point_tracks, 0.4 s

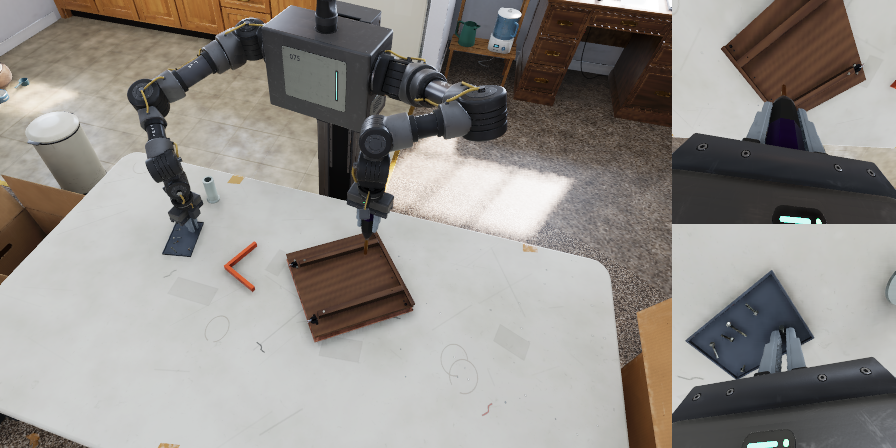R -489 10 1494, -1 64 77, 45 -68 58, 8. L 86 1 1182, -1 65 76, -89 -35 29, 33. Base. Camera 1166, 1 -65 -76
0: (183.0, 202.2, 1.402)
1: (189.5, 228.9, 1.486)
2: (194.8, 223.2, 1.502)
10: (369.9, 192.3, 1.091)
11: (357.9, 220.0, 1.190)
12: (375.9, 226.9, 1.174)
base: (0.000, 0.000, 0.000)

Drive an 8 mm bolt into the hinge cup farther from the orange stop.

0: (183.0, 202.0, 1.403)
1: (190.1, 228.2, 1.488)
2: (194.1, 223.9, 1.501)
10: (369.8, 191.9, 1.090)
11: (363.4, 221.8, 1.184)
12: (370.3, 224.4, 1.178)
